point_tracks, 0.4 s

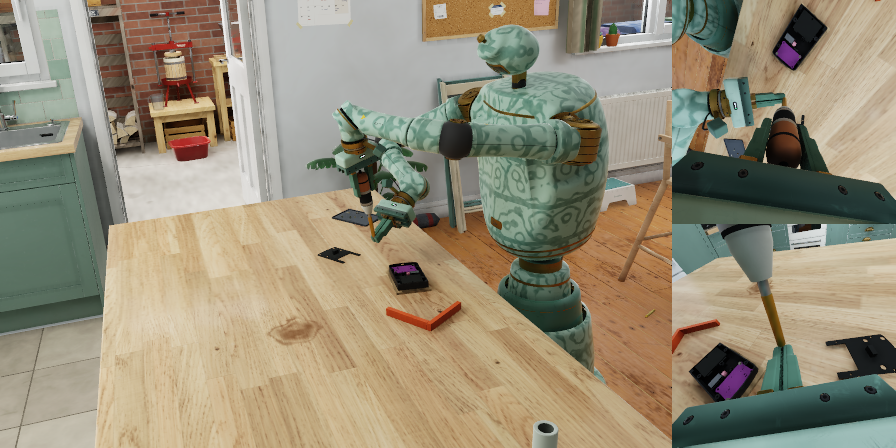R 115 38 1858, -57 72 -41, -73 -21 65, 2. L 75 -94 1771, 19 84 52, -82 43 -39, 35. Base. Camera 1566, -6 -93 -37
0: (398.1, 206.4, 1.907)
1: (378.8, 237.1, 1.851)
2: (372.8, 235.4, 1.865)
10: (355.0, 148.3, 1.709)
11: (354.7, 192.3, 1.760)
12: (371.0, 184.0, 1.782)
base: (0.000, 0.000, 0.000)

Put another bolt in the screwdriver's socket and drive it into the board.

0: (398.2, 206.4, 1.907)
1: (378.6, 237.1, 1.852)
2: (373.2, 235.5, 1.865)
10: (355.4, 148.9, 1.710)
11: (360.2, 190.1, 1.768)
12: (366.2, 187.1, 1.776)
